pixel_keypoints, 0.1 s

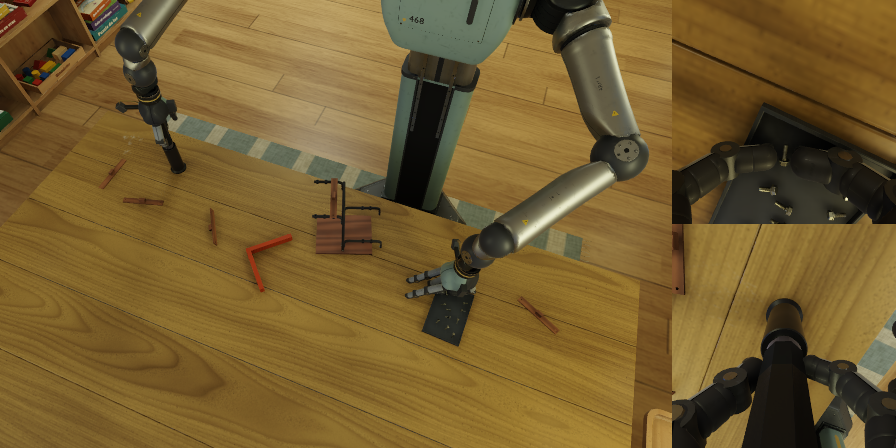R -492 -250 1344, -5 54 84, -14 -84 53, 22, tips 0 -21 144, 23 77 145, 0 18 145, -23 81 144. L 289 183 1233, -12 53 84, 99 12 6, 8, tips 0 13 128, 23 -97 134, 0 -12 131, -23 -103 129. Base. Camera 1143, 0 -53 -85

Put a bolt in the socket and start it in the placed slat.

R319324504330375507330365501t500520492i500501500m500470486r500500500 L622574504611604504604602504t500499500i500501500m500505497r500506505 B500500500
